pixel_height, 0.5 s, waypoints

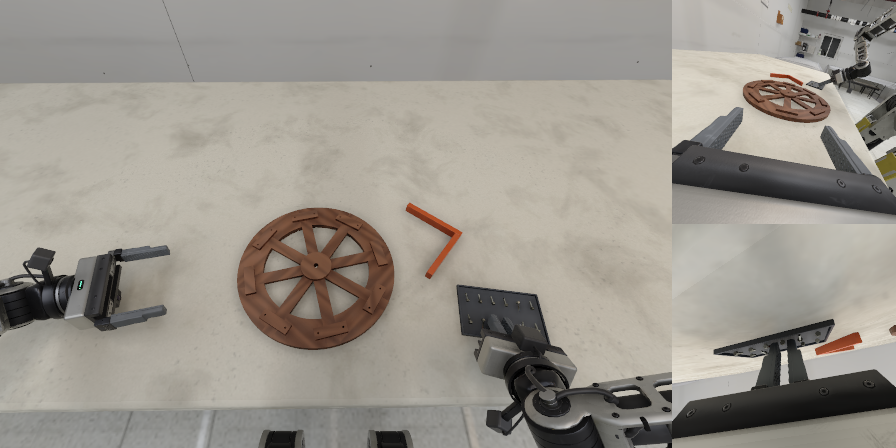R 286 526 177, 20 63 75, -97 0 26, 11. L -308 480 241, 96 11 27, 27 0 -96, 109. Base. Head 0 53. Camera 545, 0 80 60, 100 0 0

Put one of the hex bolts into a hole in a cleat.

R499324019500498500489 L159278066 B500500500 E500500
